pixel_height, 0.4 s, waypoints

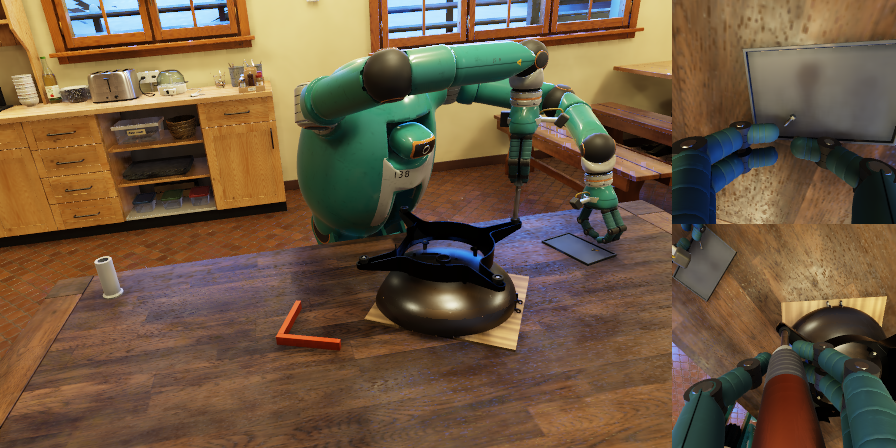R 369 356 989, 1 100 -1, -42 0 -91, 18, tips 0 -19 146, 12 16 146, -12 18 146. L 616 582 1082, 11 99 -12, -30 14 94, 10, tips 0 14 129, 12 -12 131, -12 -12 131. Base. Camera 614, -3 41 91, 100 8 0

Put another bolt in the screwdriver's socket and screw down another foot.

R519174254500500500485t500518492i500487495m500482493 L598243022500500500501t500500500i500498500m500499500 B500500500
